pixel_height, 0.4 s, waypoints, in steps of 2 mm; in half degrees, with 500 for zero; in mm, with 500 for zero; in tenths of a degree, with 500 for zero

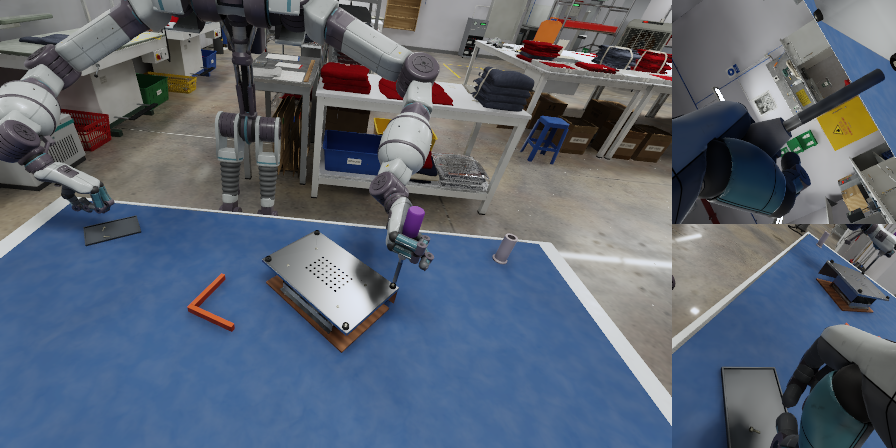R -669 626 800, 0 100 0, 100 0 -5, 0, tips 24 44 133, 27 73 135, 9 55 93. L 267 458 522, 72 2 -69, 69 8 72, 0, tips 48 -74 129, 29 -47 85, 8 -47 83. Base. Camera 1461, 6 60 80, 100 -10 0

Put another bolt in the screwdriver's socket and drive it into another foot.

R094214413502500499501t501500500i500500500m500500500 L436256502501500501500t498496498i501490486m500490490 B500500500
